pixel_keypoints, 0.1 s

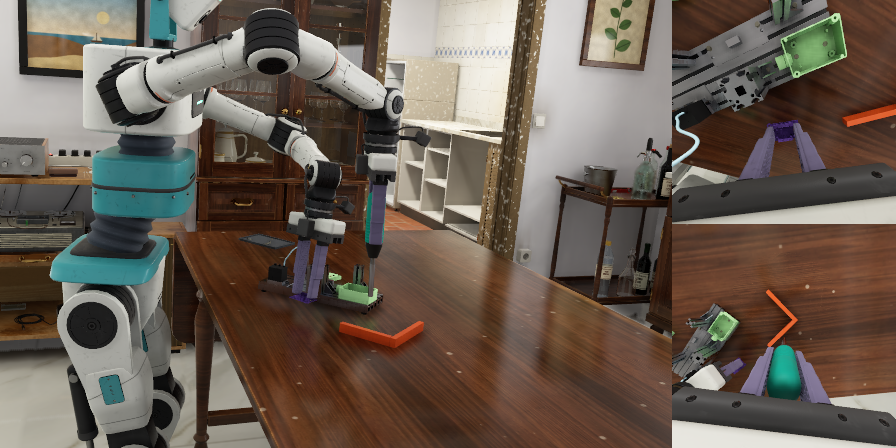R 76 23 1389, -6 97 21, 7 22 -97, 37. L -68 147 1556, -17 98 8, 77 18 -61, 34. Base. Camera 1292, 7 -97 -21

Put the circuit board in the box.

R541425500536513487538516513 L494507509493590511477583506 B500500500
